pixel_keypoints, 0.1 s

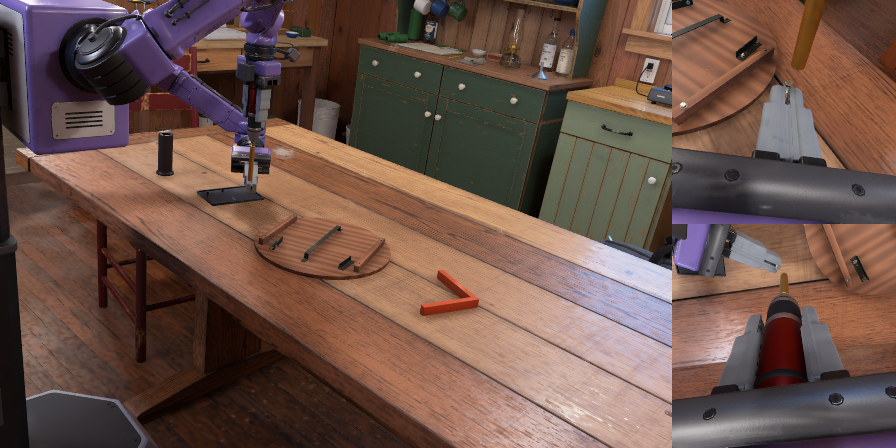R -181 -247 1506, -12 92 38, 74 34 -59, 31. L -202 -92 1600, 10 69 -71, -98 -4 -18, 2. Base. Camera 639, 12 -92 -38

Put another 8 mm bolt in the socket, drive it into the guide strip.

R423253500416333494421336506 L414395498409441497421442498 B500500500
